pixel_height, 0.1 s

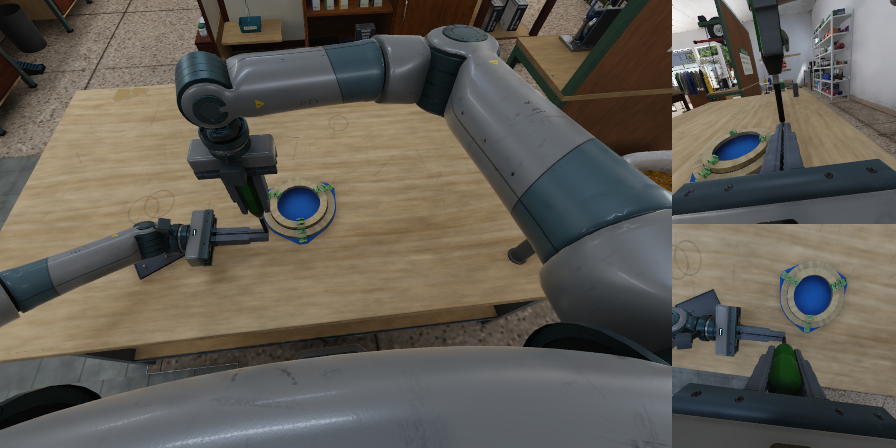R -163 488 328, -1 100 0, 99 1 11, 34. L -175 619 329, 99 12 11, 11 0 -99, 2. Camera 707, 0 86 50, 100 0 0

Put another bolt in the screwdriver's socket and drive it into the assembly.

R254205218500500500490 L263234088500500500498
